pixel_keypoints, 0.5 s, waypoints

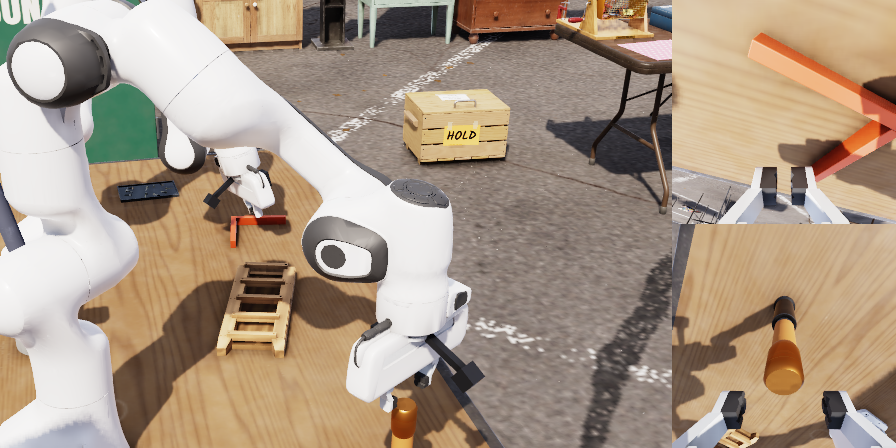R 92 215 1165, -2 90 44, -69 30 -66, 56. L -188 -32 2071, 24 88 42, -50 -26 83, 10. Camera 940, 2 -90 -43

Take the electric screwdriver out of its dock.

R574627500 L374368568377434565390436570
